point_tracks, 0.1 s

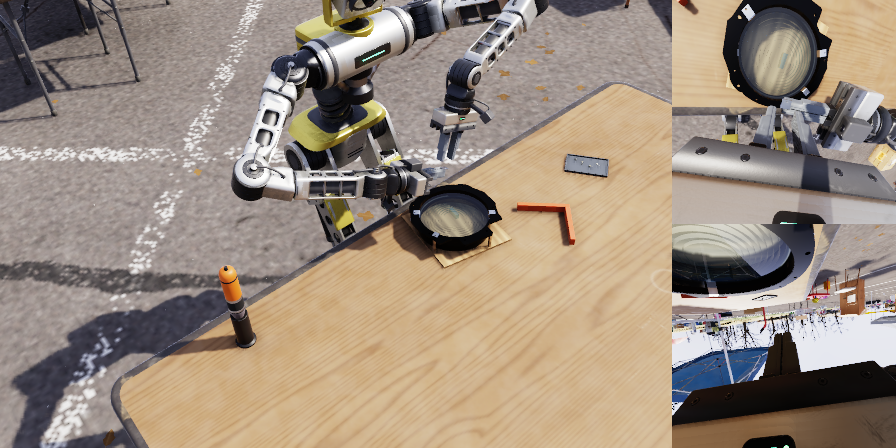R 261 -131 1641, 83 -18 53, -55 -47 69, 0. L 276 -173 1622, -13 86 50, -83 18 -53, 24. Base. Camera 1188, -8 -73 -68
0: (401.5, 178.0, 1.578)
1: (440.7, 173.0, 1.635)
2: (435.5, 169.7, 1.648)
10: (455.8, 108.7, 1.563)
11: (438.7, 155.1, 1.611)
12: (451.5, 152.9, 1.634)
base: (0.000, 0.000, 0.000)

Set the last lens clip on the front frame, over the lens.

0: (401.8, 178.2, 1.580)
1: (441.0, 172.9, 1.636)
2: (435.8, 169.5, 1.650)
